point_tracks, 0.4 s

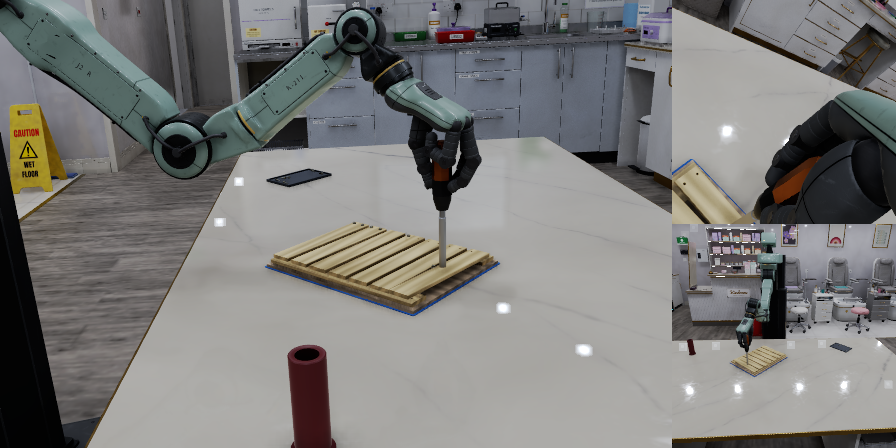R 170 -71 1060, 7 95 32, 87 10 -47, 19, tips 19 36 148, 30 70 149, 9 76 149, -13 52 68. Base. Camera 445, -5 -95 -32
0: (440.9, 102.5, 1.022)
1: (430.7, 177.5, 1.069)
2: (453.8, 179.1, 1.050)
3: (0.019, 0.036, 0.148)
4: (0.030, 0.070, 0.149)
5: (0.009, 0.076, 0.149)
6: (-0.013, 0.052, 0.068)
base: (0.000, 0.000, 0.000)

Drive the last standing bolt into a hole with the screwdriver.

0: (434.0, 100.8, 1.026)
1: (428.7, 175.9, 1.070)
2: (442.4, 176.9, 1.059)
3: (0.026, 0.075, 0.131)
4: (0.027, 0.052, 0.142)
5: (0.007, 0.055, 0.139)
